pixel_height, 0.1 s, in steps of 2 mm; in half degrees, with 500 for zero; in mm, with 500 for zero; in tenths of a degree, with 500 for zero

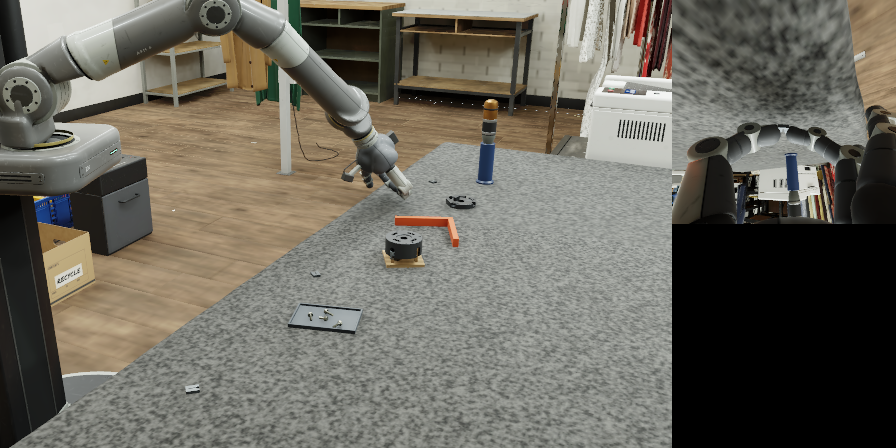R 162 551 1661, 49 82 31, -44 -7 89, 6, tips 0 -17 158, 30 110 168, 0 13 160, -30 109 169. Base. Camera 1339, 0 36 93, 100 0 0

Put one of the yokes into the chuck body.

R399188397500500500494t500503499i500495503m500495498r500497502 B500500500
